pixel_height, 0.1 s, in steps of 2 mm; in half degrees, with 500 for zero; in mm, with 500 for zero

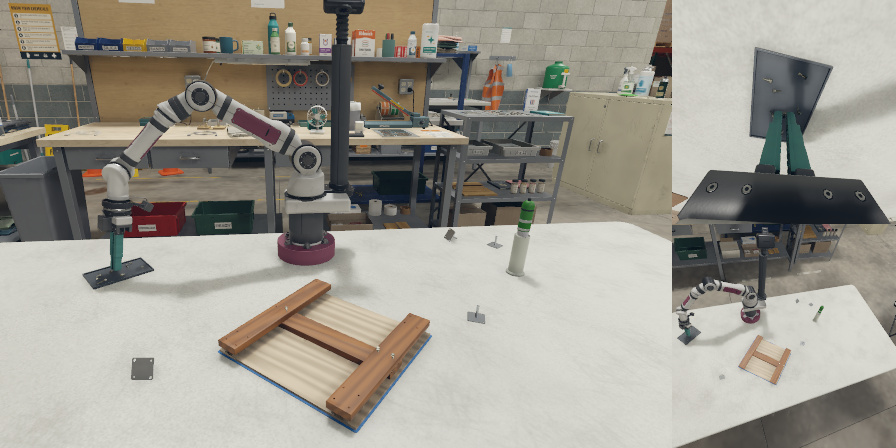R -567 490 942, -12 98 -15, 78 0 -63, 6. Camera 1278, 1 36 93, 100 -2 0

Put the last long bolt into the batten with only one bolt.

R118265391500500500494
